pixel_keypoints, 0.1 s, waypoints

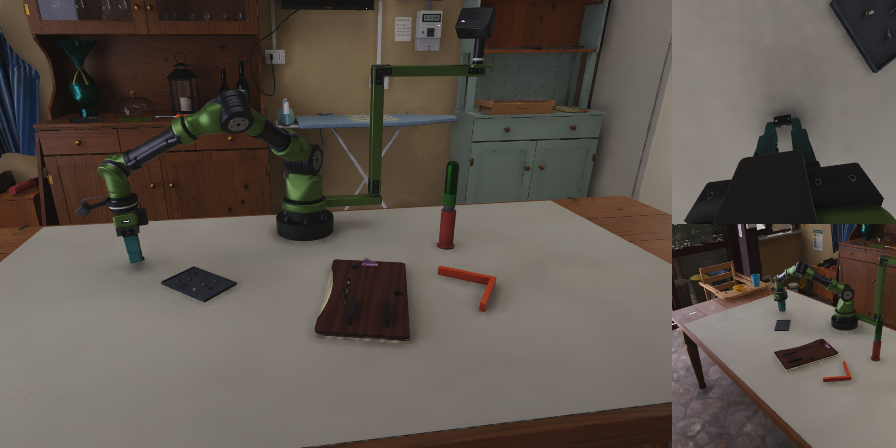R -499 77 1125, 4 92 39, 38 34 -86, 23. Camera 507, 0 -93 -36

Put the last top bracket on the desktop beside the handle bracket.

R293477496298542489302550497
